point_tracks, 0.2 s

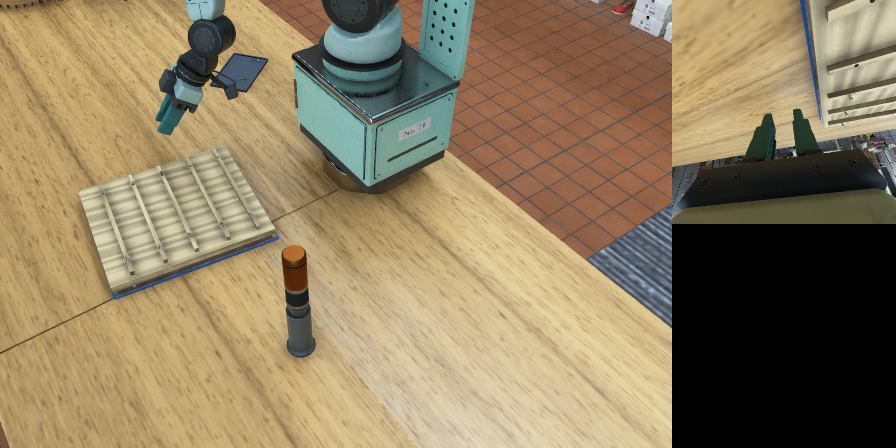R -356 -211 1336, -54 66 52, 28 73 -62, 27. Camera 912, -1 -69 -73
0: (188.3, 76.8, 1.273)
1: (162.6, 114.6, 1.350)
2: (165.3, 128.9, 1.321)

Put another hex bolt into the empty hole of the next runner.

0: (195.2, 63.0, 1.304)
1: (168.8, 98.1, 1.384)
2: (169.7, 112.1, 1.354)
